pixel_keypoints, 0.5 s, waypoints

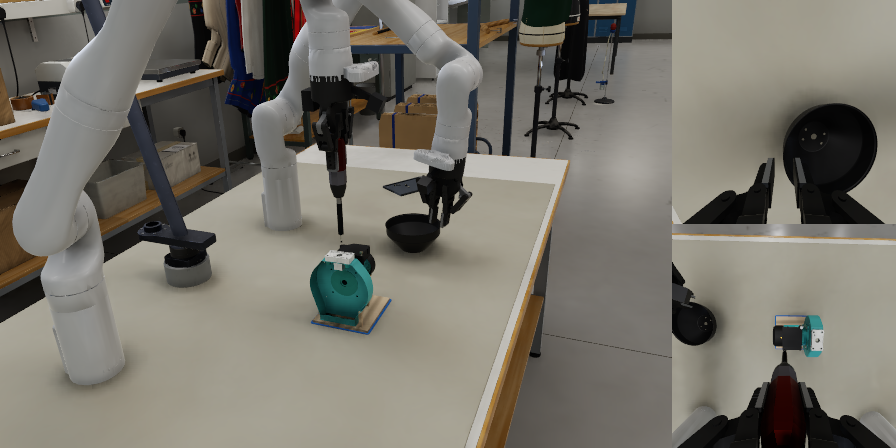R 1 -125 1051, 6 91 40, -40 39 -83, 30. L 231 -21 1296, -5 88 48, -76 -34 55, 20. Camera 605, -6 -92 -39

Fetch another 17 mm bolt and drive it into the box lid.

R496302501502398490498403513
